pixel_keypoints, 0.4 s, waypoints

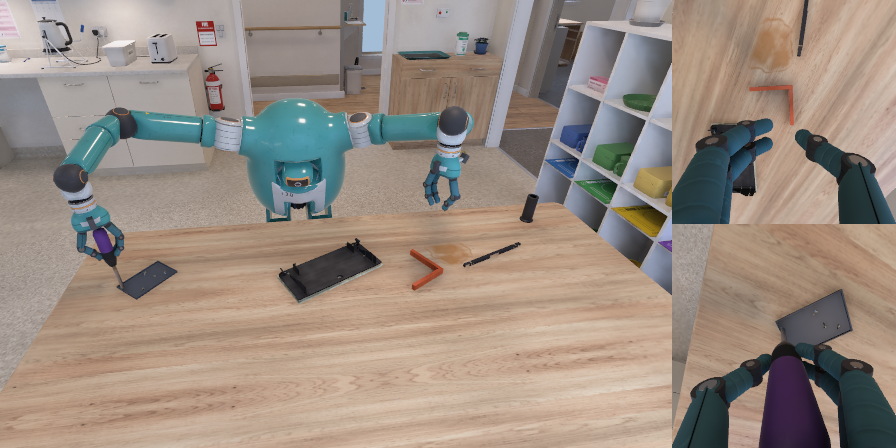R -648 82 1125, 8 84 54, 82 -36 45, 24, tips 0 -20 144, 12 20 146, -12 22 146. L 293 -61 1120, 0 84 55, 53 47 -71, 24, tips 0 21 145, 12 -20 147, -12 -20 147. Base. Camera 1586, 0 -84 -55

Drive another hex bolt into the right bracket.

R255484495265541499277535494t500527487i500479492m500475489 L609408500609472497596460503t500501500i500500500m500499500 B500500500
